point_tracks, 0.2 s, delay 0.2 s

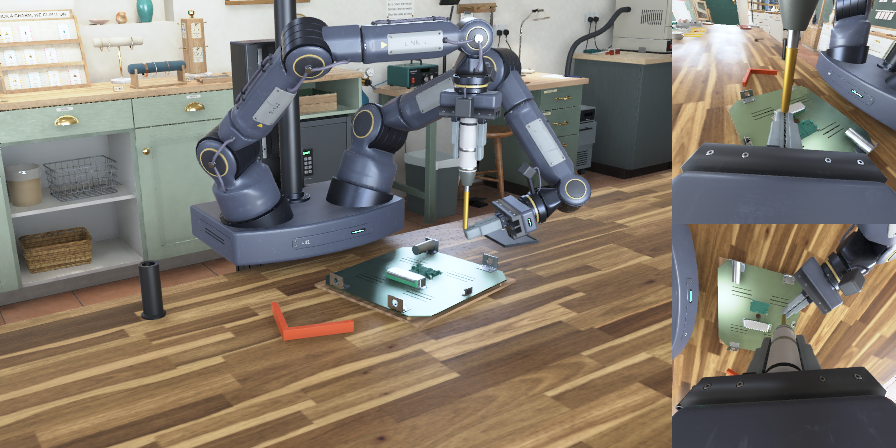R 261 -141 1470, 2 95 32, 88 14 -45, 35. L 276 17 1525, -93 36 -5, -17 -31 94, 1. Base. Camera 614, -2 -95 -31
0: (469.7, 90.7, 1.432)
1: (454.0, 150.5, 1.483)
2: (480.7, 153.0, 1.458)
10: (523.7, 210.5, 1.531)
11: (468.1, 229.7, 1.535)
12: (471.5, 233.0, 1.515)
base: (0.000, 0.000, 0.000)

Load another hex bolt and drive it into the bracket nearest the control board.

0: (469.8, 90.1, 1.432)
1: (462.3, 150.7, 1.475)
2: (472.0, 151.6, 1.466)
10: (523.8, 210.5, 1.531)
11: (468.2, 229.8, 1.535)
12: (471.5, 232.9, 1.516)
